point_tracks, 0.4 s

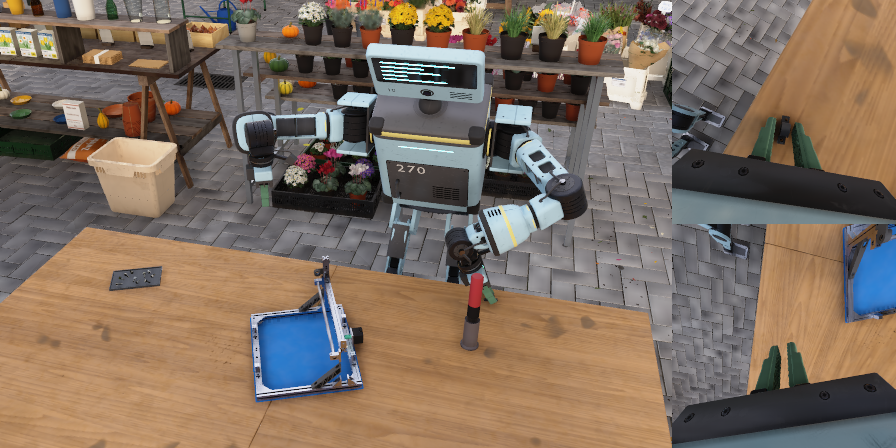R -202 -67 1876, 2 84 54, 16 53 -83, 11. L 442 205 1881, 52 73 45, 0 52 -85, 24. Base. Camera 1190, -2 -85 -53
0: (261.0, 162.0, 1.811)
1: (263.9, 196.8, 1.889)
2: (264.7, 202.2, 1.863)
10: (471.9, 265.4, 1.827)
11: (491.2, 299.6, 1.862)
12: (488.2, 290.1, 1.900)
base: (0.000, 0.000, 0.000)

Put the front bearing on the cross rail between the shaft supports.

10: (471.9, 265.1, 1.827)
11: (490.4, 296.7, 1.872)
12: (489.0, 292.4, 1.889)
